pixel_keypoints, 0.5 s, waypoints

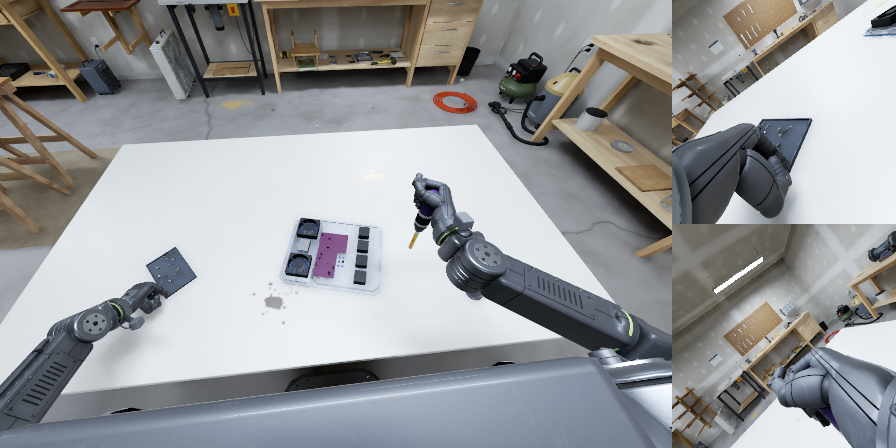R 150 -82 501, -77 -46 44, 63 -64 43, 0, tips 32 55 85, 17 31 58, 5 29 60, -8 25 59, -19 25 59. L -488 214 681, 13 50 86, 13 85 -51, 0, tips 18 -37 68, 12 -56 108, 5 -37 62, -8 -34 55, -18 -33 50. Base. Head -6 54. Camera 1452, 0 -59 -81

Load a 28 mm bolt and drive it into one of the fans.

R628477498568444499573436499t497504498i499506486m500509483r499508480l499509478 L309635441345654447347643449t500500501i506532489m500500501r500500500l500500499 B500500500 E500500
